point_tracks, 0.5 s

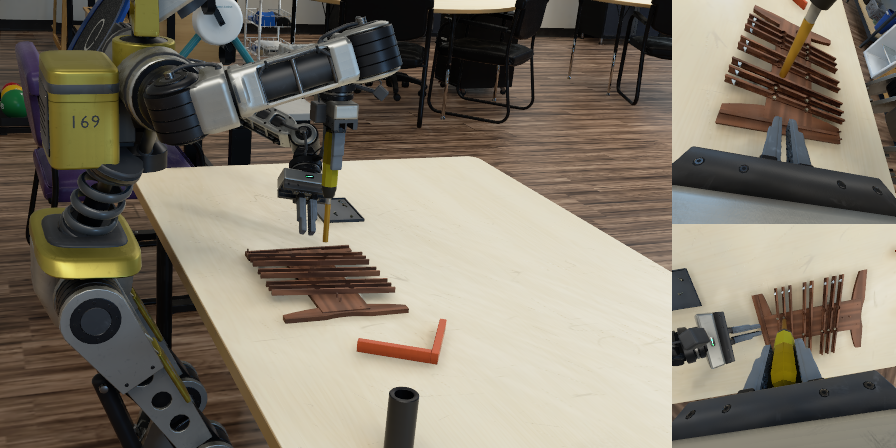R -7 -120 1795, -6 94 34, 37 34 -87, 31. L -58 8 1918, 4 88 -47, -94 -13 -33, 8. Base. Camera 1481, 7 -94 -34
0: (335.1, 97.1, 1.754)
1: (326.4, 155.7, 1.817)
2: (336.2, 163.3, 1.773)
10: (304.9, 175.8, 1.974)
11: (299.8, 225.9, 1.913)
12: (312.9, 227.7, 1.923)
base: (0.000, 0.000, 0.000)

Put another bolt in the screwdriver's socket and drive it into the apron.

0: (335.1, 96.8, 1.754)
1: (327.3, 156.2, 1.813)
2: (335.1, 162.3, 1.777)
10: (316.2, 163.7, 1.996)
11: (313.5, 216.5, 1.949)
12: (319.5, 220.1, 1.975)
